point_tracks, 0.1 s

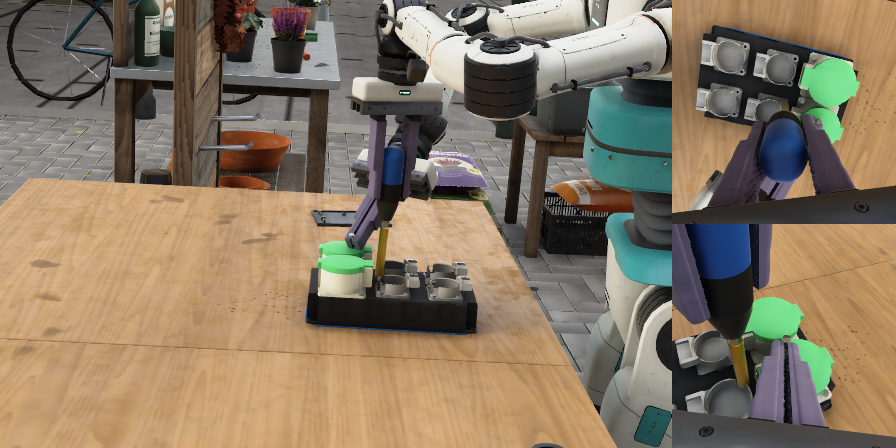R 31 23 1734, -45 73 -51, -86 -19 48, 3. L 80 -53 1690, -8 96 28, -93 3 -36, 36. Base. Camera 1363, 6 -96 -27
0: (388.1, 182.6, 1.795)
1: (361.5, 239.5, 1.728)
2: (348.8, 236.6, 1.739)
10: (395.2, 109.7, 1.656)
11: (371.0, 188.4, 1.680)
12: (404.8, 187.6, 1.700)
base: (0.000, 0.000, 0.000)

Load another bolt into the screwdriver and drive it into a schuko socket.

0: (388.1, 193.3, 1.800)
1: (361.7, 252.6, 1.738)
2: (350.6, 250.0, 1.748)
10: (393.9, 110.3, 1.656)
11: (373.2, 189.1, 1.681)
12: (401.3, 188.3, 1.698)
